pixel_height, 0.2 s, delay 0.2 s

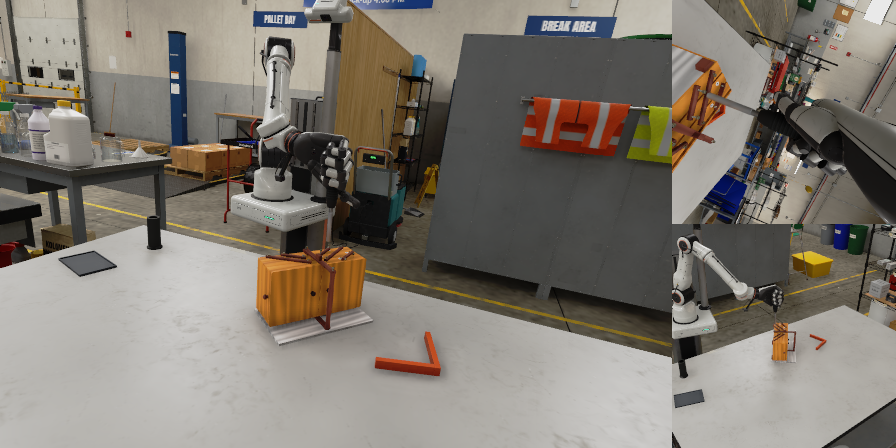R 17 183 848, 16 32 -93, 99 -1 17, 0, tips 92 136 113, 31 50 89, 8 51 78, -17 52 69, -42 62 70. Base. Camera 503, 3 30 95, 100 -10 0

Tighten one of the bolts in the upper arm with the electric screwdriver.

R328194310501500500501t499500500i500501498m500503500r500502499l500501499 B500500500
